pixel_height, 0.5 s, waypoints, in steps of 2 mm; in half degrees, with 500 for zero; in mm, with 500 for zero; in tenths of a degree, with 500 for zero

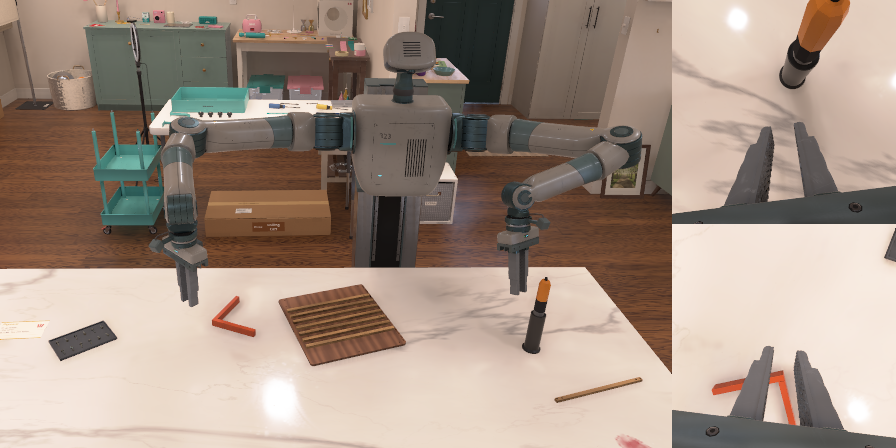R -359 887 1302, 0 100 0, -73 0 68, 24. L 525 888 1384, 9 96 -28, -77 -11 -63, 24. Base. Camera 1775, 1 45 89, 100 -3 0

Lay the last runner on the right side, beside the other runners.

R188297444500500500500 L563311430479430521500 B500500500
